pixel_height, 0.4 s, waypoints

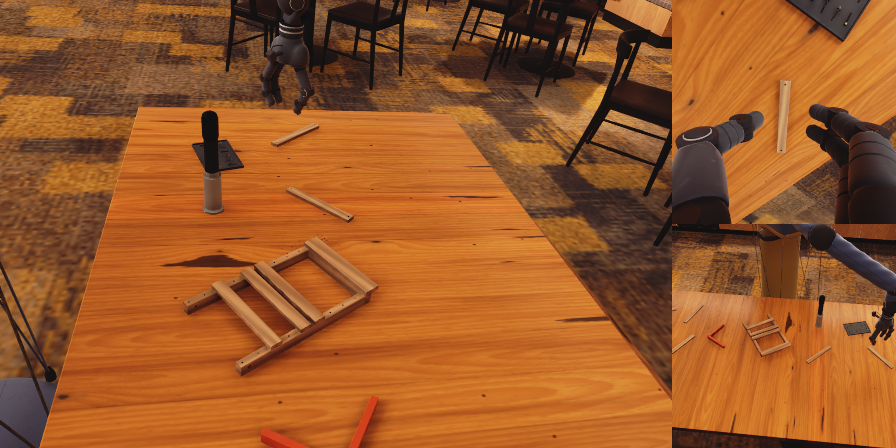R -73 592 1353, -1 100 -1, -79 -1 62, 57, tips 0 -38 175, 15 42 178, -15 42 178. Base. Camera 708, 6 58 81, 100 -10 0

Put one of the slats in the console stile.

R296112076501500499470t500515495i500485497m500485497 B500500500
